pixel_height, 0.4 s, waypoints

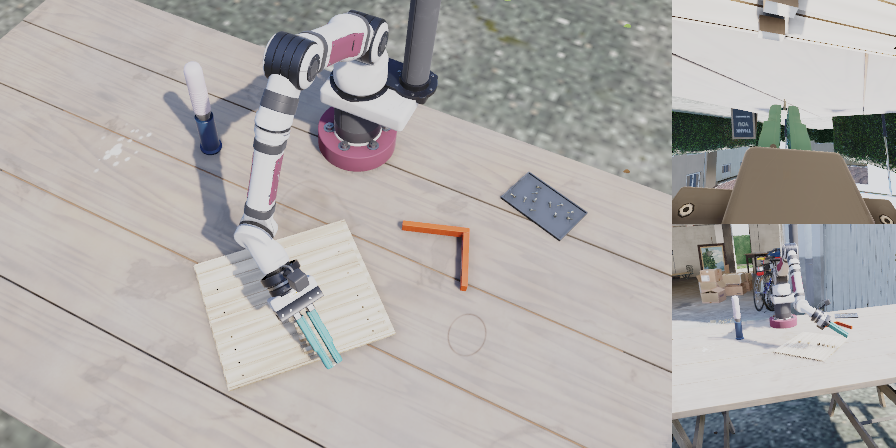R -7 1018 412, 50 56 -66, 83 -8 55, 6. Camera 1091, 0 83 56, 100 0 0

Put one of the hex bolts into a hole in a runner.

R264362065481523497494
